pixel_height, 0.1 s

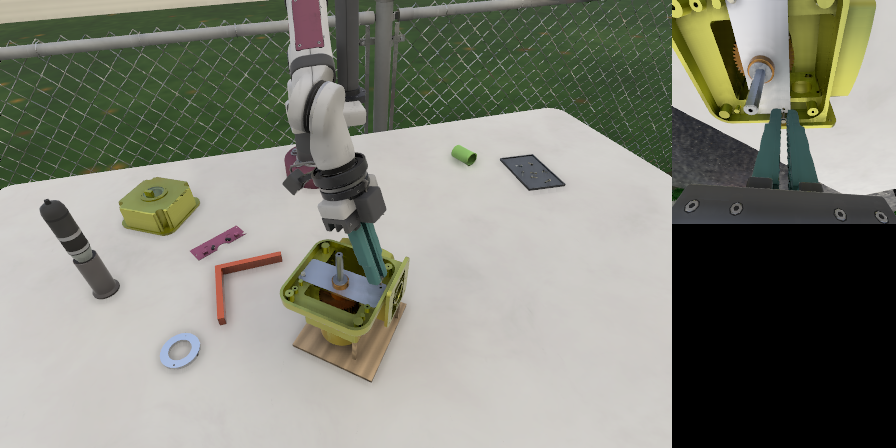R 42 406 362, 29 94 -18, 58 -2 82, 6. Camera 561, -2 65 76, 100 4 0

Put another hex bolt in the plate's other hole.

R375274151500500500494
